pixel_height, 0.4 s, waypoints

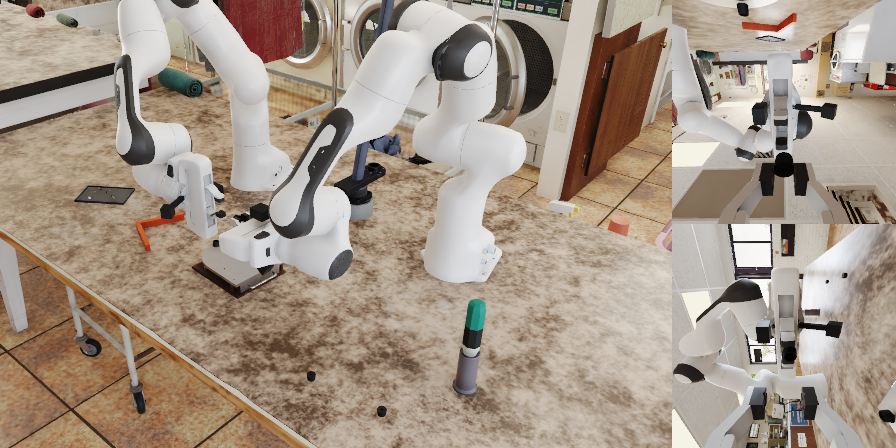R -251 713 1291, 76 0 -65, 0 100 0, 30. L -195 719 1238, -77 2 64, -64 -2 -77, 16. Camera 924, 1 51 86, 100 -2 0

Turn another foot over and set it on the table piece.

R219205210500500500500 L237214210504499501484
